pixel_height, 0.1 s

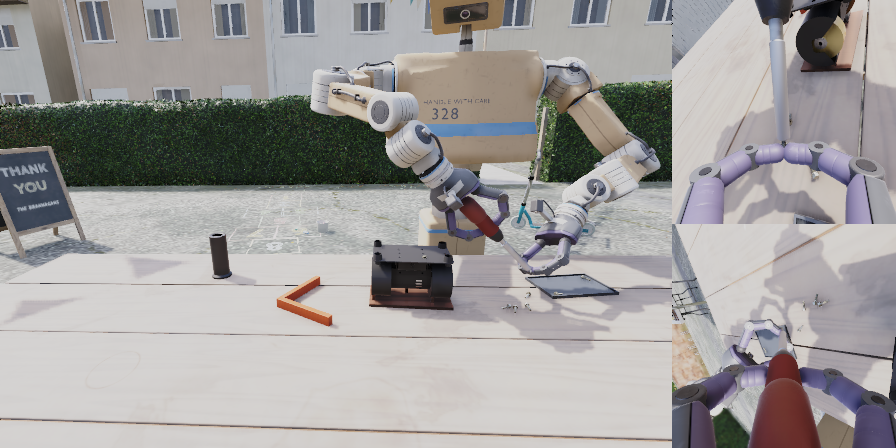R 300 214 663, 70 71 0, -68 67 31, 23, tips 0 -20 130, 0 19 130. L 385 308 654, -66 60 -45, -28 36 89, 0, tips 0 7 127, 0 -7 128. Base. Camera 366, -1 28 96, 100 2 0

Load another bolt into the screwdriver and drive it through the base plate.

R490229153500500500485t500514492i500478486 L530275057t500493496i500514489 B500500500
